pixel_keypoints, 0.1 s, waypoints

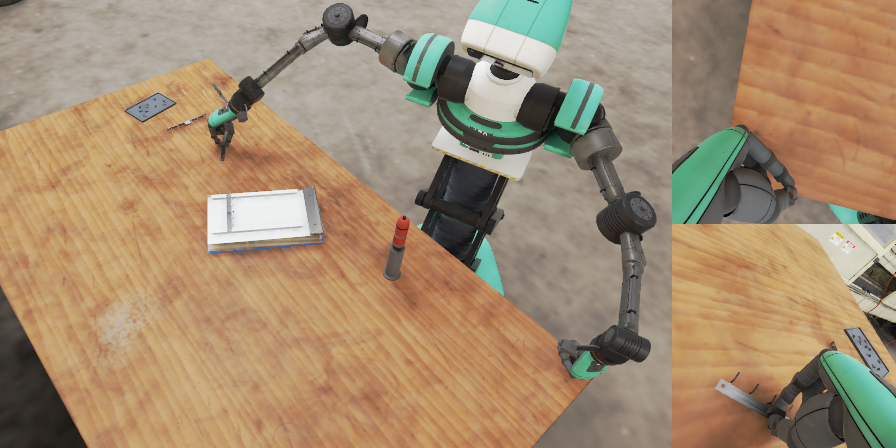R -368 -264 1703, -5 67 74, -100 -2 -5, 0, tips 16 36 124, 17 54 125, 6 44 64, -10 42 57, -21 41 52. L 530 287 1228, -8 -24 97, 2 -97 -24, 0, tips 15 -41 124, 16 -53 125, 6 -44 70, -10 -41 62, -21 -40 57. Base. Camera 1115, 6 -67 -74

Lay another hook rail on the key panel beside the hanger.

R382330499390377498383376498t501506498i501494498m500500501r501500500l500500500 L752719500724673500723689501t500499500i500500499m500500500r500500500l500500500 B500500499
